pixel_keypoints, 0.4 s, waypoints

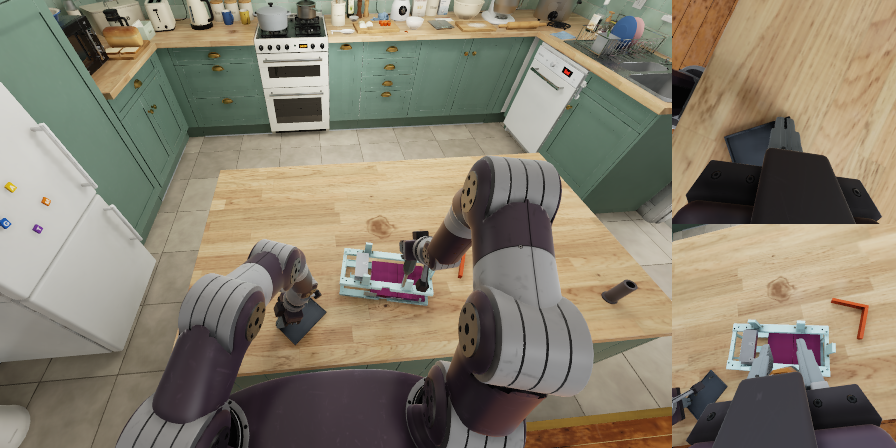R 214 65 830, -4 1 100, 100 -6 4, 35. L -180 327 948, -40 70 59, -36 -71 60, 2. Base. Camera 955, 0 -65 -76

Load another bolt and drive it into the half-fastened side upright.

R587537502564533502580532501 L456617500444644497445649503 B500500500
